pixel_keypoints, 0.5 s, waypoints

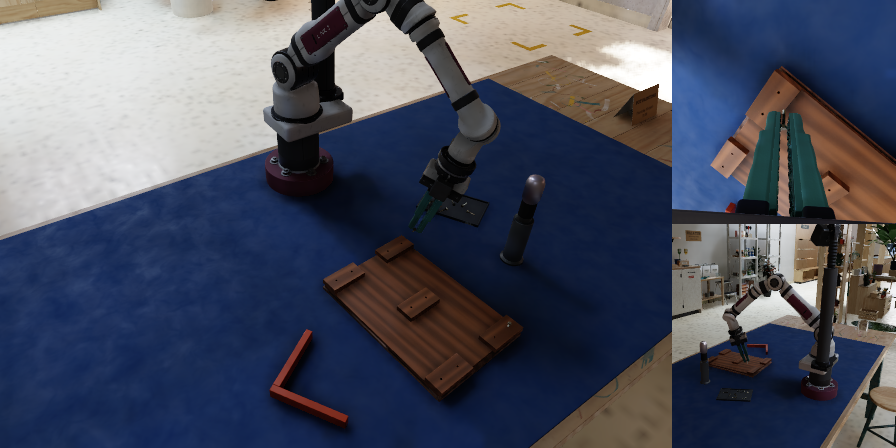R 163 1 1005, -32 69 64, 88 47 -7, 6. Camera 741, 1 -76 -65

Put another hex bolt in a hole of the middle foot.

R603456471576544426587550425
